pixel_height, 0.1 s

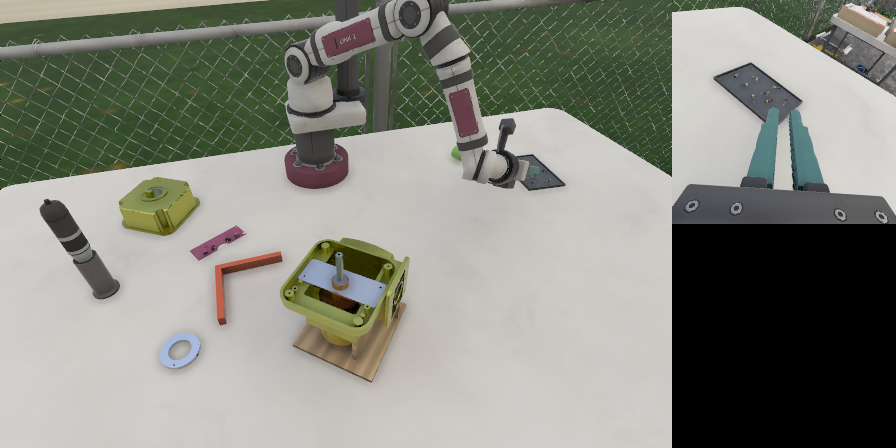R 423 484 730, 72 42 56, 67 -21 -71, 12. Camera 561, -2 65 76, 100 4 0

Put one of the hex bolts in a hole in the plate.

R532169056515515510500
